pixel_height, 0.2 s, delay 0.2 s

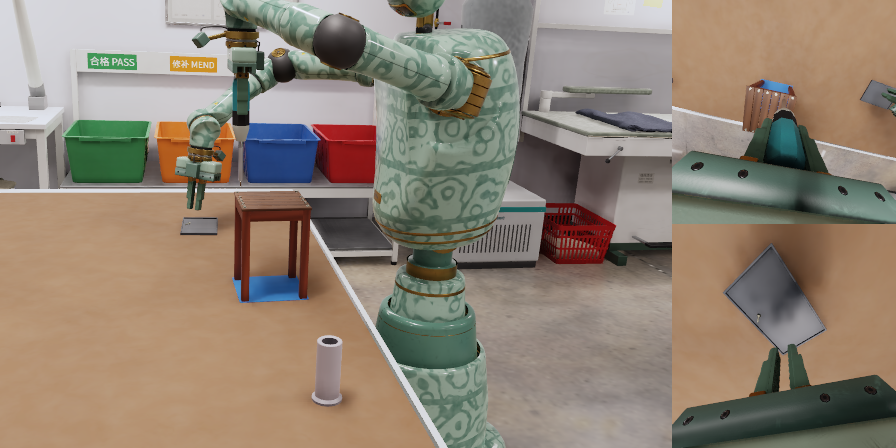R -350 516 1863, -10 99 -12, 96 6 -27, 12. L -184 203 1495, 1 100 0, -23 1 97, 34. Base. Camera 588, 1 28 96, 100 -5 0

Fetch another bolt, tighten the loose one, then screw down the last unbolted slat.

R188208051513562499500 L240106386500500500466 B500500500
